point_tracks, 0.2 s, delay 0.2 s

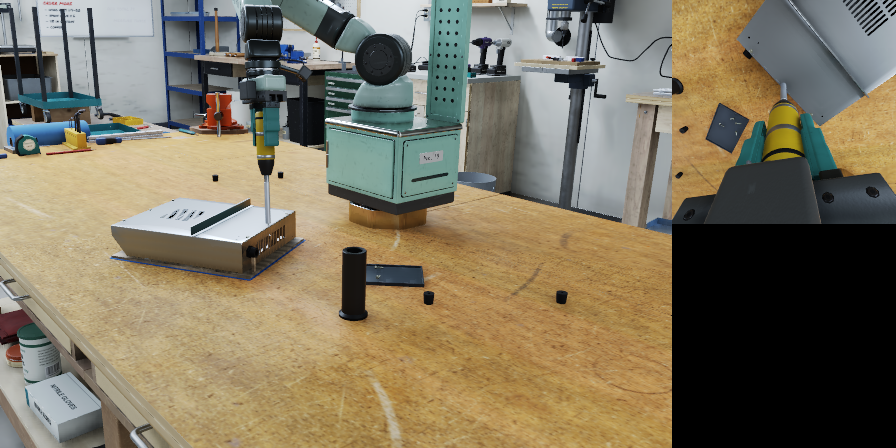R -139 -166 1315, 2 99 12, -58 -9 81, 36. Camera 1217, 1 -96 -29
0: (262.4, 77.5, 1.300)
1: (271.7, 139.0, 1.292)
2: (257.9, 139.5, 1.337)

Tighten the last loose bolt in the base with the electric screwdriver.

0: (263.8, 77.5, 1.258)
1: (271.6, 142.0, 1.272)
2: (259.9, 139.2, 1.308)
